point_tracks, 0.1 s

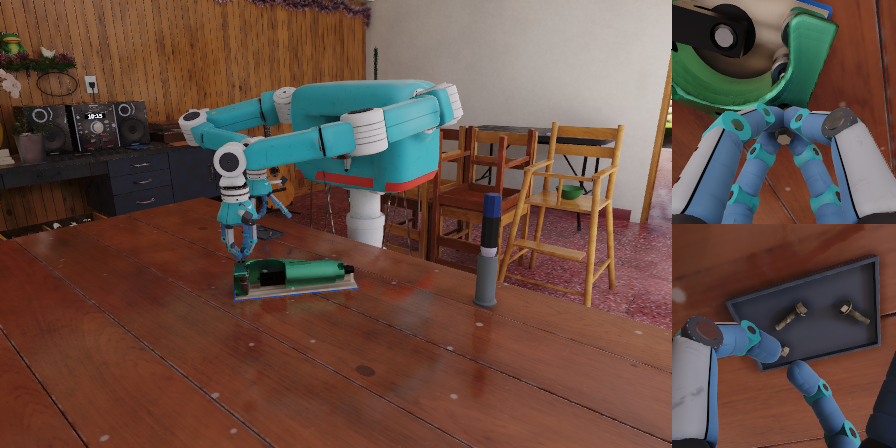R -237 -20 1439, 2 95 30, -25 29 -92, 11, tips 0 -12 111, 96 0 109, 0 12 111, -95 0 110. L -216 66 1048, 2 95 30, -33 29 -90, 2, tips 0 8 123, 7 0 123, 0 -7 123, -8 0 123. Base. Camera 1216, -2 -95 -30
0: (256.2, 178.7, 1.403)
1: (260.9, 215.2, 1.453)
2: (256.9, 218.0, 1.424)
3: (0.000, -0.012, 0.111)
4: (0.096, 0.000, 0.109)
5: (0.000, 0.012, 0.111)
6: (-0.095, 0.000, 0.110)
10: (235.0, 200.9, 1.012)
11: (237.2, 253.8, 1.039)
12: (242.1, 250.4, 1.058)
13: (0.000, 0.008, 0.123)
14: (0.007, 0.000, 0.123)
15: (0.000, -0.007, 0.123)
16: (-0.008, 0.000, 0.123)
base: (0.000, 0.000, 0.000)

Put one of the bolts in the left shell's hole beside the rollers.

0: (256.2, 178.6, 1.403)
1: (260.9, 215.2, 1.453)
2: (256.9, 218.0, 1.424)
4: (0.095, 0.000, 0.109)
6: (-0.097, 0.000, 0.109)
10: (234.8, 200.5, 1.012)
11: (237.1, 253.2, 1.039)
12: (241.9, 250.2, 1.057)
13: (0.000, 0.004, 0.121)
14: (0.002, 0.000, 0.120)
15: (0.000, -0.002, 0.121)
16: (-0.003, 0.000, 0.120)
